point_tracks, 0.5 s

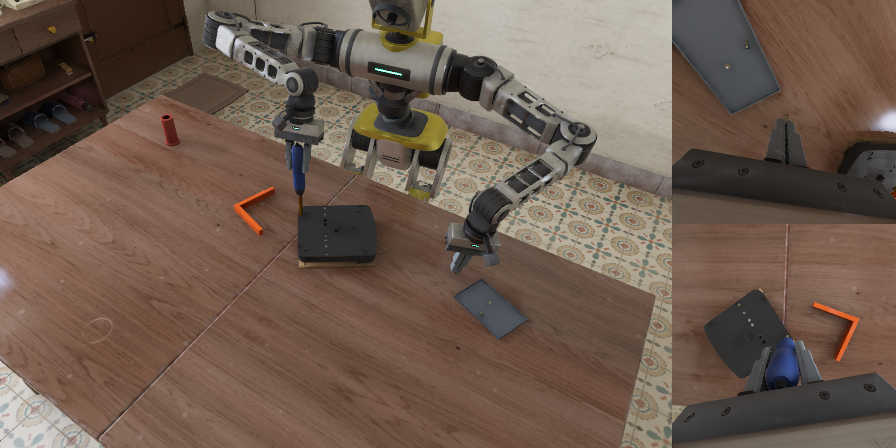R -95 -144 1258, -8 86 51, -95 -22 22, 30. L 289 102 1207, -18 67 72, -98 -17 -8, 2. Base. Camera 1748, 1 -71 -70
0: (298.9, 118.6, 1.197)
1: (306.3, 166.9, 1.252)
2: (287.4, 163.1, 1.263)
10: (475.0, 232.5, 1.120)
11: (451.6, 264.8, 1.206)
12: (460.3, 266.3, 1.207)
base: (0.000, 0.000, 0.000)

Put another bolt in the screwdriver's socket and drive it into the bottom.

0: (298.9, 120.7, 1.200)
1: (300.6, 167.5, 1.259)
2: (293.1, 165.9, 1.264)
10: (436.9, 212.3, 1.142)
11: (409.1, 240.7, 1.228)
12: (415.4, 246.1, 1.224)
